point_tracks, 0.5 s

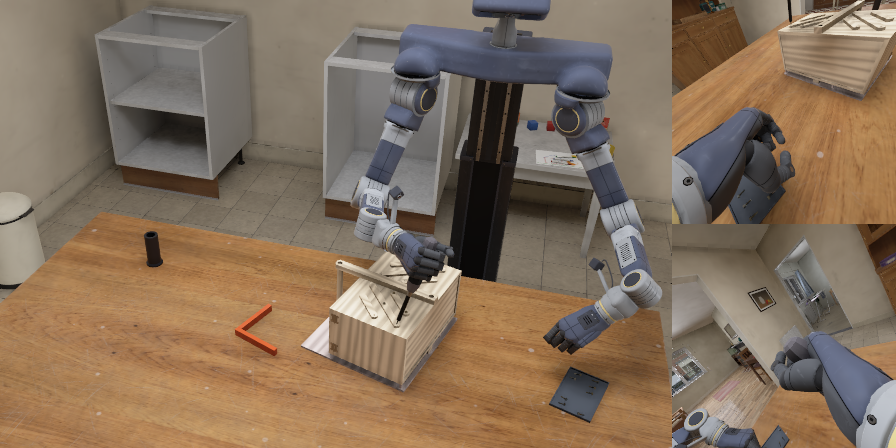R 256 83 1546, 94 31 -12, -20 27 -94, 0, tips 35 64 103, 20 38 68, 5 36 68, -9 33 63, -22 31 61. L 527 278 1717, -22 57 79, 87 -24 42, 4, tips 18 -33 106, 18 -61 108, 7 -44 74, -10 -41 66, -22 -39 59. Base. Camera 1230, 2 -85 -53
0: (400.8, 244.2, 1.560)
1: (454.1, 260.0, 1.555)
2: (453.7, 263.0, 1.537)
3: (0.035, 0.064, 0.103)
4: (0.020, 0.038, 0.068)
5: (0.005, 0.036, 0.068)
6: (-0.009, 0.033, 0.063)
7: (-0.022, 0.031, 0.061)
10: (579.7, 315.6, 1.622)
11: (558.8, 337.3, 1.722)
12: (551.3, 340.5, 1.712)
13: (0.018, -0.033, 0.106)
14: (0.018, -0.061, 0.108)
15: (0.007, -0.044, 0.074)
16: (-0.010, -0.041, 0.066)
17: (-0.022, -0.039, 0.059)
base: (0.000, 0.000, 0.000)

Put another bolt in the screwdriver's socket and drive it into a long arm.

0: (397.9, 244.6, 1.557)
1: (451.9, 258.5, 1.550)
2: (451.4, 261.7, 1.532)
3: (0.034, 0.064, 0.102)
4: (0.021, 0.045, 0.059)
5: (0.005, 0.044, 0.060)
6: (-0.010, 0.044, 0.053)
7: (-0.022, 0.042, 0.047)
10: (579.8, 315.6, 1.622)
11: (558.9, 337.3, 1.722)
12: (551.2, 340.5, 1.712)
13: (0.018, -0.032, 0.107)
16: (-0.010, -0.040, 0.065)
17: (-0.021, -0.039, 0.059)
